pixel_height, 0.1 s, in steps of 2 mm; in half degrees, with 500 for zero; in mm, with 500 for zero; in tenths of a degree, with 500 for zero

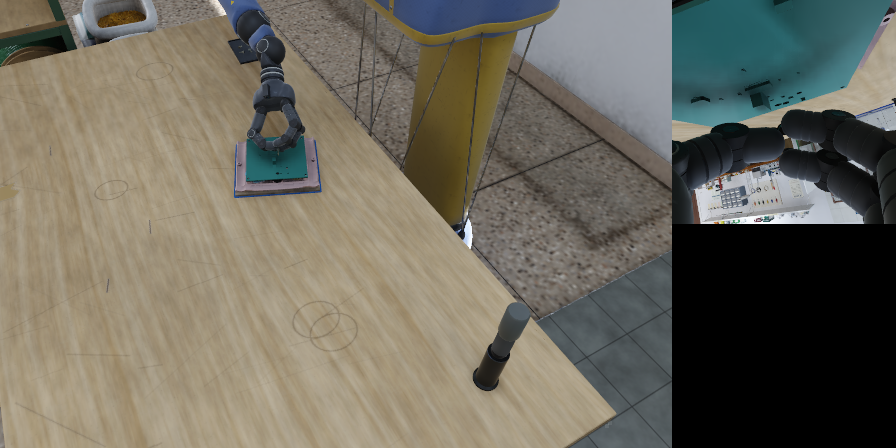R -138 861 1010, 9 51 -85, 94 -32 -10, 0, tips 0 -11 159, 15 8 160, -15 8 159. Base. Camera 1696, 1 75 66, 100 -1 0

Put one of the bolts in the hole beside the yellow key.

R277147418510497501500t500501499i500499499m500499500 B500500500
